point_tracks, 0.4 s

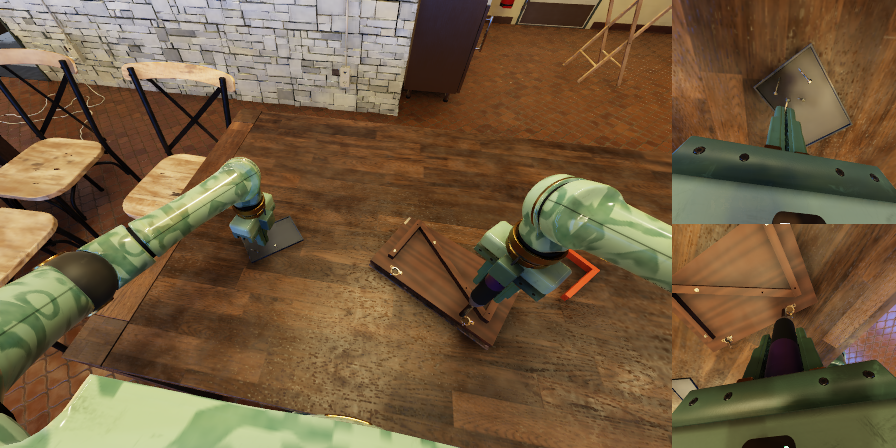R 276 112 497, -1 61 79, 58 65 -49, 33. L -186 39 706, 0 61 80, 33 -75 57, 2. Base. Camera 1394, 0 -61 -79
0: (527.0, 249.5, 0.402)
1: (477.4, 274.6, 0.510)
2: (502.6, 297.1, 0.484)
10: (250.1, 207.8, 0.611)
11: (263.7, 235.3, 0.712)
12: (259.6, 241.9, 0.700)
base: (0.000, 0.000, 0.000)

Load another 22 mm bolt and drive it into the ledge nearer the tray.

0: (509.4, 241.2, 0.407)
1: (472.0, 272.9, 0.510)
2: (492.7, 289.8, 0.486)
10: (250.4, 207.7, 0.611)
11: (263.7, 235.4, 0.712)
12: (259.8, 241.6, 0.701)
